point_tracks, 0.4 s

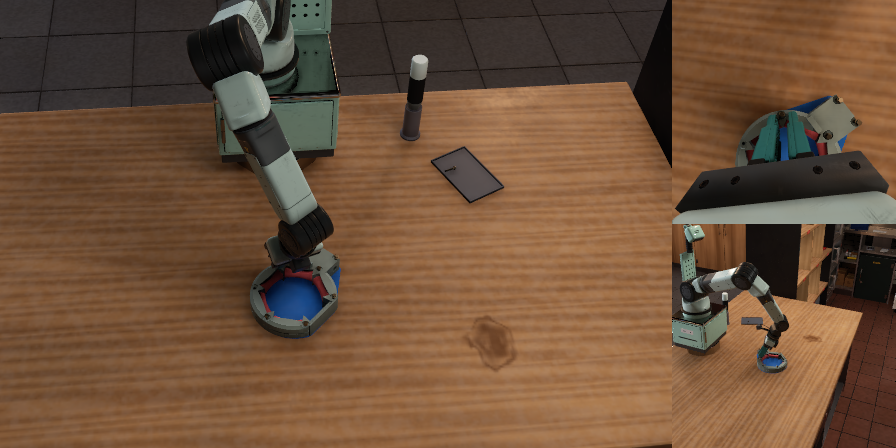R -99 68 1754, -21 27 94, 91 -29 29, 15. Camera 1429, 4 -66 -75
0: (294.9, 242.1, 1.641)
1: (276.1, 260.2, 1.749)
2: (292.9, 254.9, 1.759)

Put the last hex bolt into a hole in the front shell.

0: (335.9, 221.2, 1.651)
1: (306.2, 241.4, 1.751)
2: (322.2, 233.8, 1.767)
